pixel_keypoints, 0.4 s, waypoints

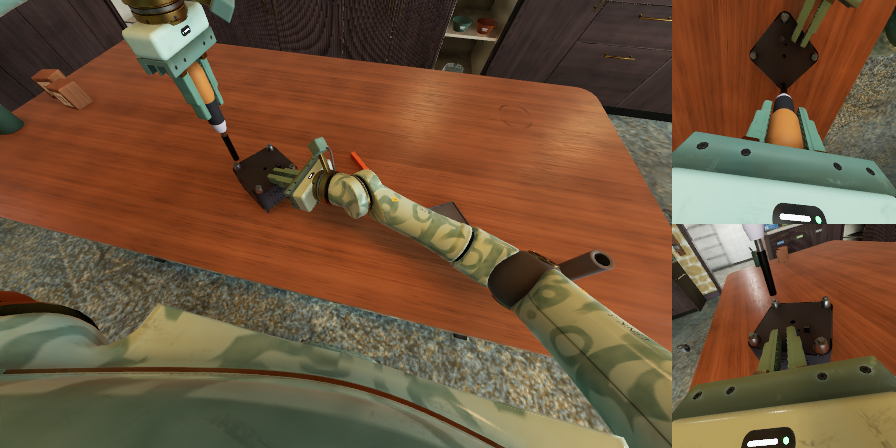R -135 -109 507, -86 -26 44, 45 -78 43, 10. L -226 -212 397, 0 50 87, -25 84 -48, 34. Base. Head 14 60. Camera 481, 0 -50 -87

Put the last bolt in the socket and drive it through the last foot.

R484442506437436508445422508 L329189502371325522376315482 B500500500
